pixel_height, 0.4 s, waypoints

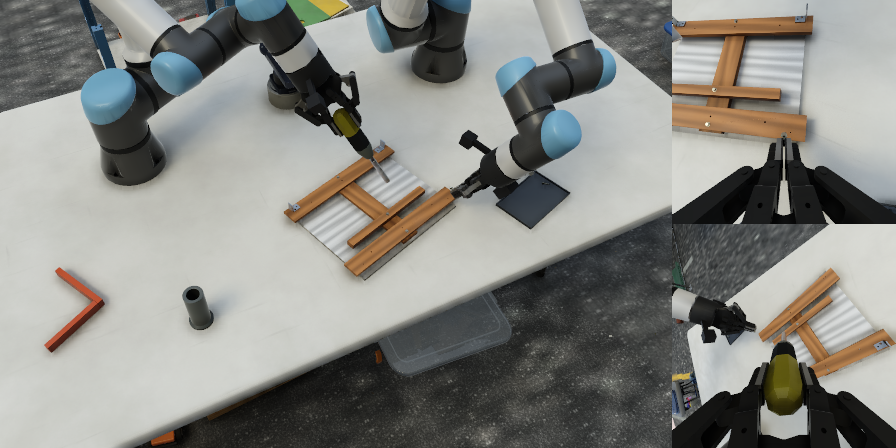R 9 819 903, 52 84 -15, -86 51 -11, 33. L 258 999 883, -47 84 26, 64 12 76, 2. Camera 1073, -1 78 62, 100 1 0

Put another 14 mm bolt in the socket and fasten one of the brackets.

R344120252500500499489 L422190082519464516498
